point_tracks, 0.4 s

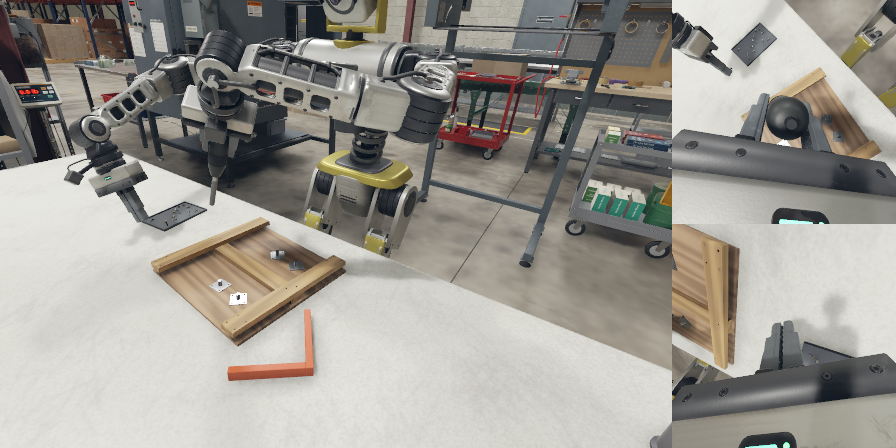R -466 -19 833, 34 87 35, -93 24 29, 2. L -222 -147 664, -31 37 88, 95 20 26, 36. Base. Camera 481, 4 -87 -48
0: (111.6, 168.4, 0.790)
1: (143.3, 214.0, 0.829)
2: (136.4, 216.2, 0.836)
10: (219.8, 103.7, 0.559)
11: (233.3, 149.5, 0.672)
12: (203.1, 142.0, 0.657)
base: (0.000, 0.000, 0.000)

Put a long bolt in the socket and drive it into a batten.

0: (103.7, 176.0, 0.754)
1: (141.5, 220.3, 0.774)
2: (140.2, 221.7, 0.791)
10: (219.9, 102.9, 0.559)
11: (230.6, 148.1, 0.670)
12: (205.8, 142.0, 0.658)
